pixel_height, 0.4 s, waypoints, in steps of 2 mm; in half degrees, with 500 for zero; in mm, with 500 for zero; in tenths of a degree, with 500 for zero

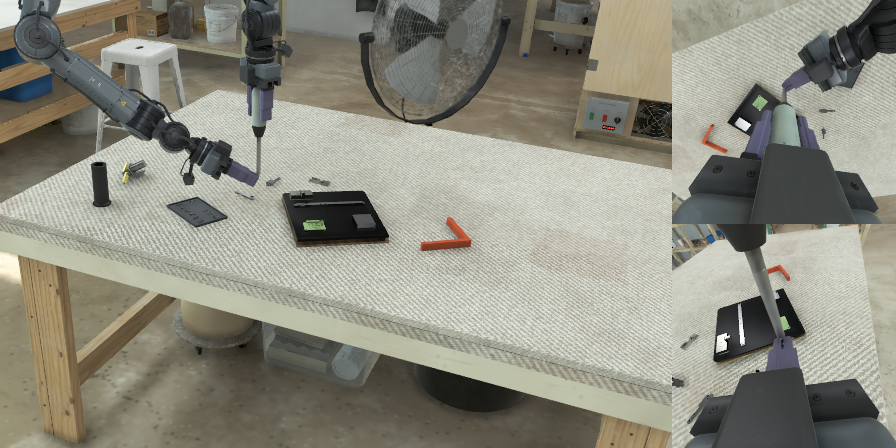R -161 748 1703, 89 46 1, 1 0 -100, 2. L -145 580 1706, 0 100 0, -66 0 75, 35. Base. Camera 1663, 3 45 89, 100 -6 0

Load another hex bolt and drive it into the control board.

R251177458500512499498 L259112540500500501465 B500500500
